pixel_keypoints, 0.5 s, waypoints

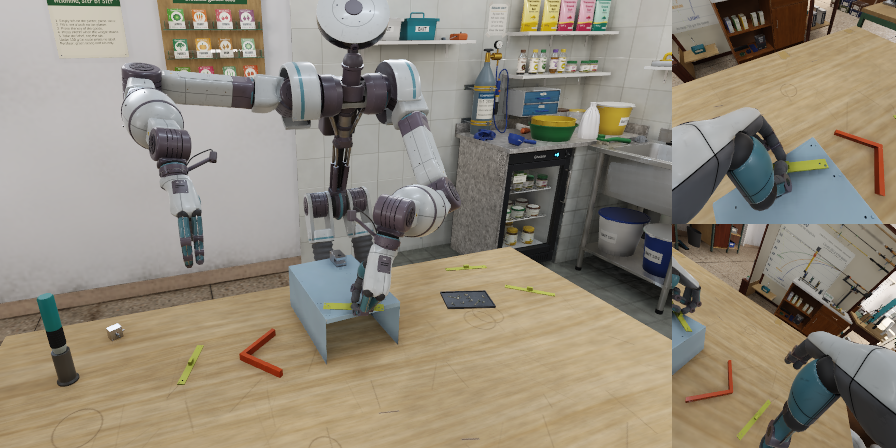R -340 52 1083, 1 93 37, 33 34 -88, 119, tips 21 -13 152, 30 130 154, 6 130 154. L 46 203 1132, -41 70 58, -13 -68 72, 0, tips 24 -48 132, 27 -70 137, 9 -56 78. Base. Camera 752, -1 -93 -37

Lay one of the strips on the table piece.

R351460500356515500360549500i500500500m500500500 L539573501517614500518624500t501493499i502510495m500501501 B500500500
